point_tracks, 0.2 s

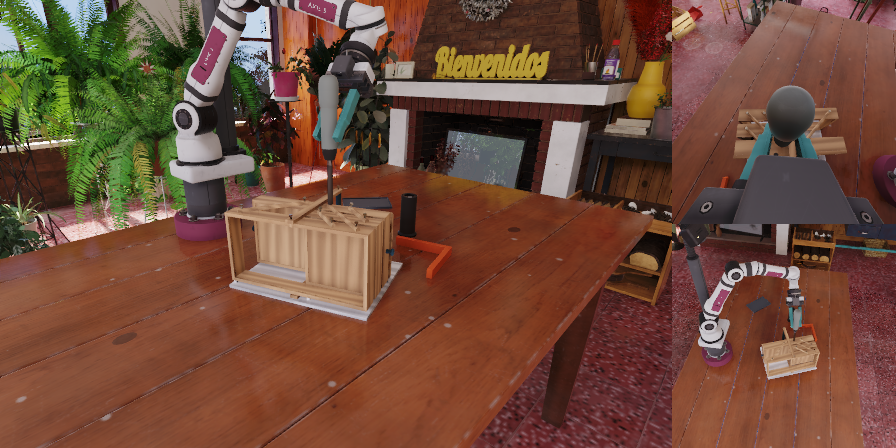R -13 -159 705, -32 92 -24, -86 -17 48, 29. Camera 395, -1 -93 -36
0: (348.8, 76.0, 0.733)
1: (339.7, 133.3, 0.693)
2: (315.9, 131.6, 0.717)

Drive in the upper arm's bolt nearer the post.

0: (348.6, 77.4, 0.734)
1: (332.4, 134.5, 0.701)
2: (322.7, 133.7, 0.711)
